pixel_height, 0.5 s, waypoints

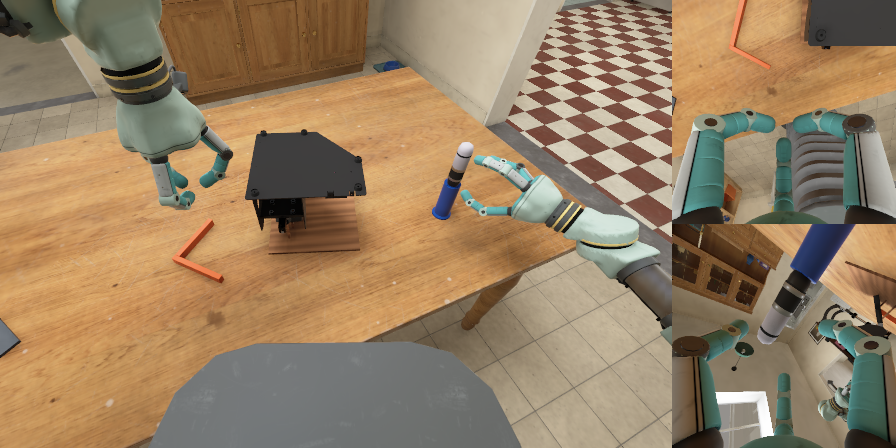R 300 438 496, -69 1 72, -72 2 -69, 89, tips 0 -53 147, 45 26 147, -45 26 147. L -205 321 326, 0 100 -1, 84 0 54, 23, tips 0 20 132, 17 -10 132, -17 -10 133. Base. Camera 624, 0 77 63, 100 0 0

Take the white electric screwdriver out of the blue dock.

R477172180500500502501t500499500i501501500m499501500 L192190303500500500501i500500500m500500500 B500500500
